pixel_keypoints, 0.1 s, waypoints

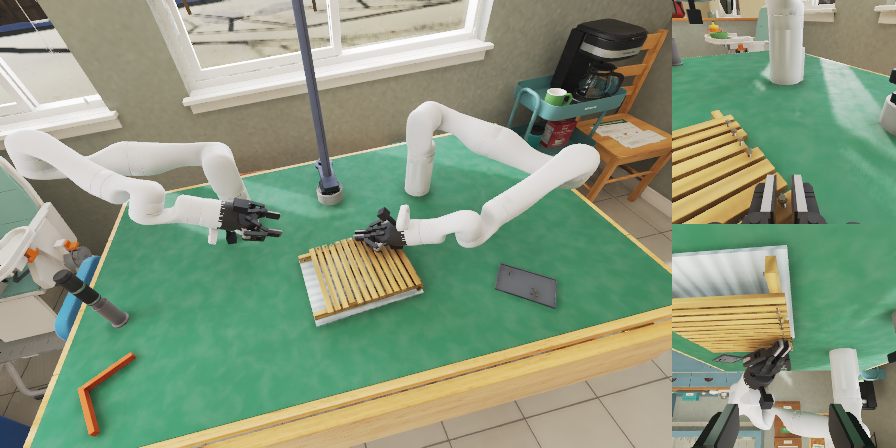R -175 -1 863, 89 16 42, -20 -70 69, 62. L 82 35 962, -86 7 50, 31 -71 63, 11. Camera 795, -10 -69 -72

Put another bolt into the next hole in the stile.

R393487500 L563510494526510492525517498
